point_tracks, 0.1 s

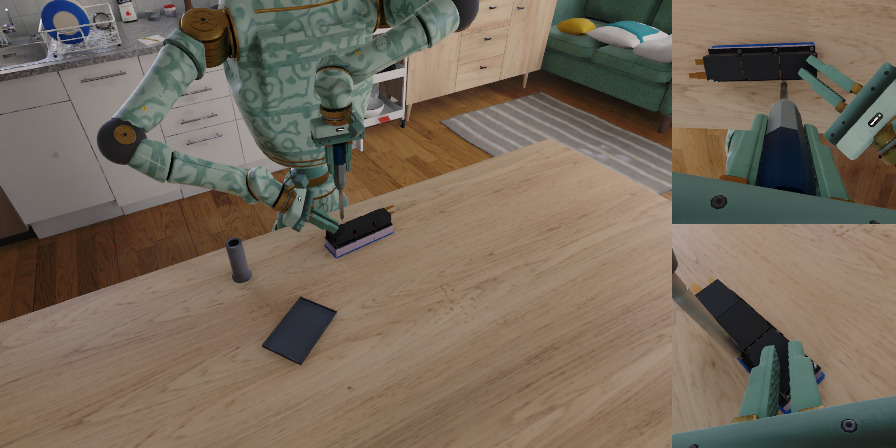R -9 4 1075, 84 45 29, -7 63 -77, 10. L 8 -133 1017, 5 78 63, -96 21 -18, 29. Base. Camera 1517, -5 -78 -63
0: (288.8, 202.0, 1.041)
1: (332.0, 220.8, 1.087)
2: (331.1, 228.5, 1.064)
10: (335.6, 117.9, 0.942)
11: (328.1, 167.7, 1.013)
12: (348.3, 163.9, 1.021)
base: (0.000, 0.000, 0.000)

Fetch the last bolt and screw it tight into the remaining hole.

0: (288.8, 201.9, 1.041)
1: (332.0, 220.8, 1.087)
2: (331.0, 228.5, 1.064)
10: (335.2, 118.2, 0.942)
11: (333.7, 166.9, 1.015)
12: (342.0, 165.3, 1.019)
